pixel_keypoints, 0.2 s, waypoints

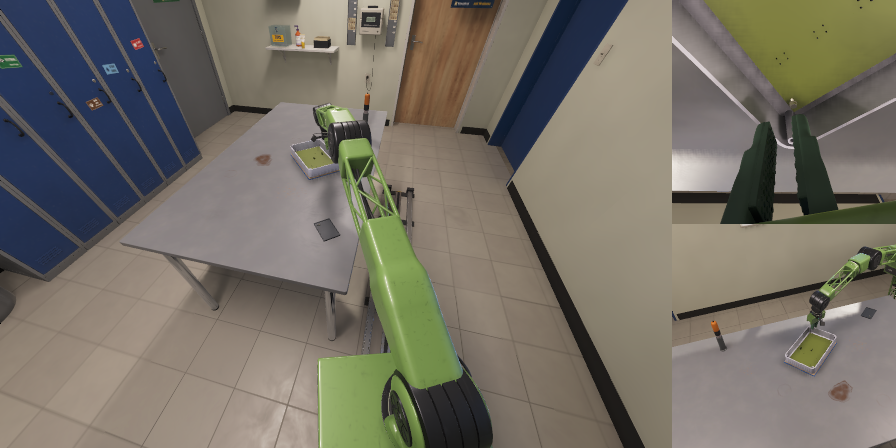R -17 -365 1281, 17 66 73, -12 -72 68, 16. Base. Head -4 46. Camera 745, 0 -69 -72

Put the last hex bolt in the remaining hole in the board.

R494384430491420426491412437 B500500500
